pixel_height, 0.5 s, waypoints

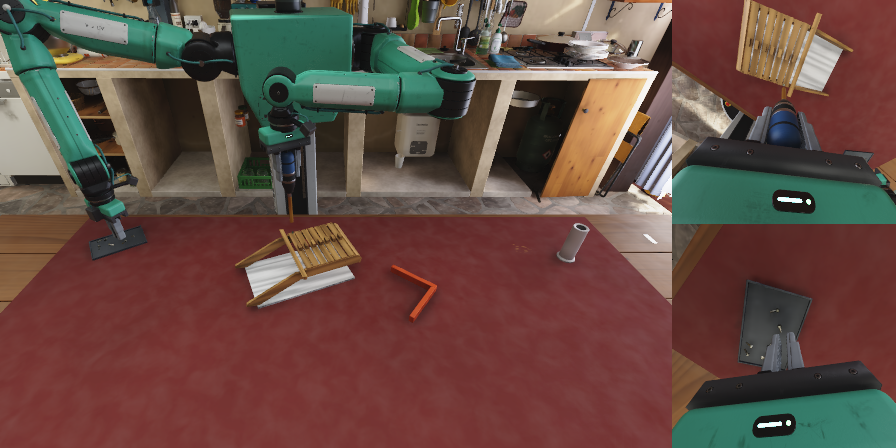R -638 657 825, 1 100 0, 87 -1 -50, 9. L -116 428 785, 0 100 0, -85 0 -52, 36. Base. Camera 700, 0 60 80, 100 -1 0

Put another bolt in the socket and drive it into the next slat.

R119237027499500501501 L287172273500500500464 B500500500
